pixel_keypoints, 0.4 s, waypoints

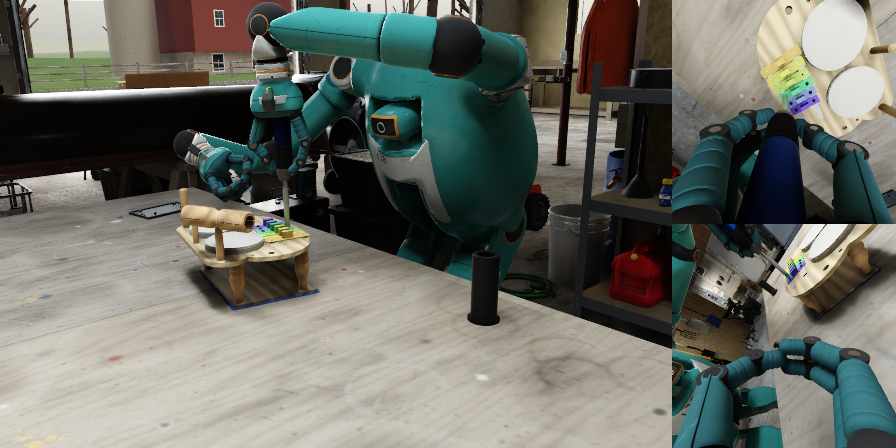R -199 -83 1308, 66 46 -60, -61 79 -6, 0, tips 0 -6 128, 12 4 130, -12 4 130. L -92 -102 1055, 8 96 29, -99 3 15, 17, tips 0 18 145, 12 -18 146, -12 -15 147. Base. Camera 383, -3 -96 -26

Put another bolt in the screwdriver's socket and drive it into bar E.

R378410500t500501499i500499499m500500499 L441306500441411498453410501t500475487i500527486m500516494 B500500500
